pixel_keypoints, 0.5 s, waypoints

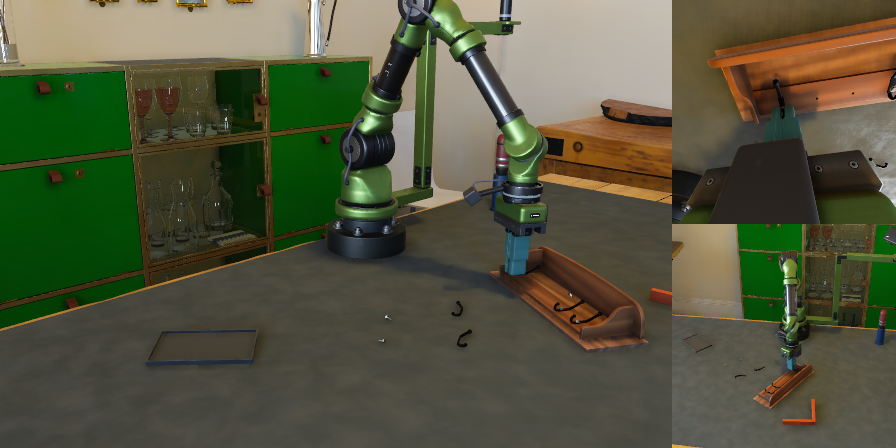R 320 76 1146, 0 96 28, 24 27 -93, 4. Camera 443, 0 -96 -29

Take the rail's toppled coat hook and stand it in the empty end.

R681470502674563500679569504
